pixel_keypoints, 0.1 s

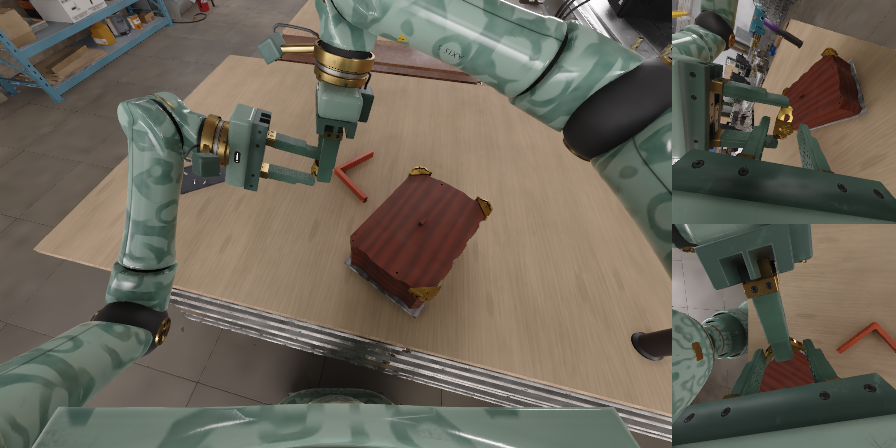R -19 -96 402, -19 67 72, -6 -74 67, 53. L -38 -90 409, 94 19 29, -34 66 67, 39. Base. Head 0 56. Camera 526, 0 -56 -83

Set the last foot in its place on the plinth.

R503283501488421521486393483 L384378488461432490470385489 B500500500 E501500
